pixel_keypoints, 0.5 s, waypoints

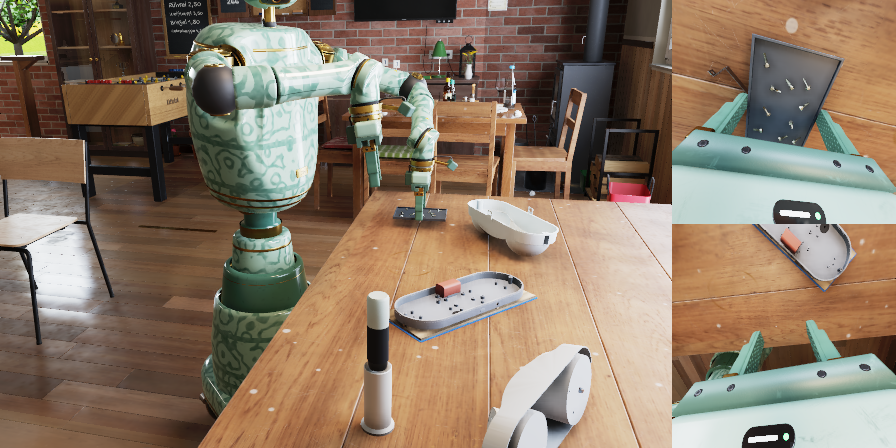R 82 -97 1198, 15 96 25, -12 27 -96, 60. L 243 -39 1653, 1 94 33, -22 32 -92, 96. Base. Camera 542, -2 -95 -32

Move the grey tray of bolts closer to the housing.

R530344500 L554425462551496465556479462 B500500500
